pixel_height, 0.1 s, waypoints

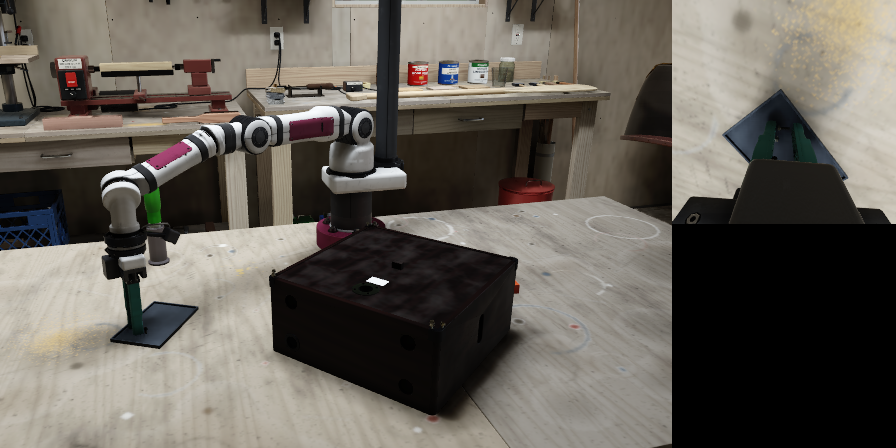R -360 537 953, 1 100 -7, -54 6 84, 19. Camera 553, 0 34 94, 100 0 0

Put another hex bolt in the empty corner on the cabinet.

R134324016500501500481
